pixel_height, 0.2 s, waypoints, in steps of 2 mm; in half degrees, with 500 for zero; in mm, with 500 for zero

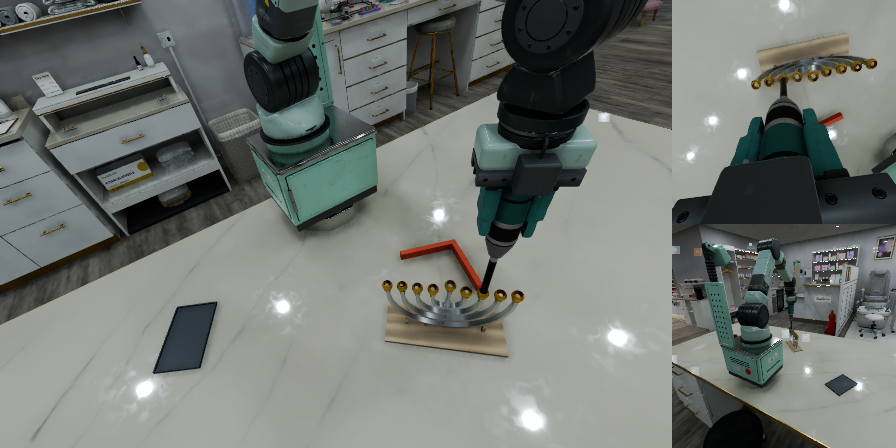R 170 287 274, 0 100 0, -98 0 20, 37. Camera 1330, -10 68 72, 99 15 0

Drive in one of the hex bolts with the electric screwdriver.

R503222521500500501483
